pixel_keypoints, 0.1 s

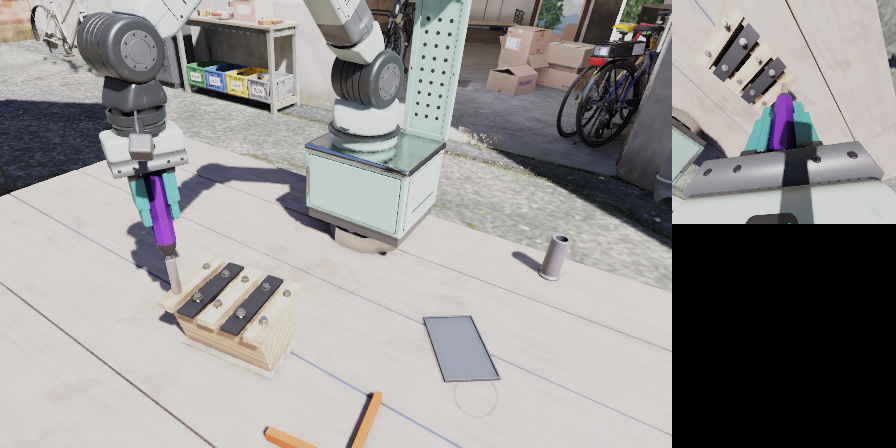R -256 -18 620, -2 85 53, -83 28 -48, 29. Camera 596, 2 -85 -53

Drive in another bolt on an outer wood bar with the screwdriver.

R306363500338476497311486504
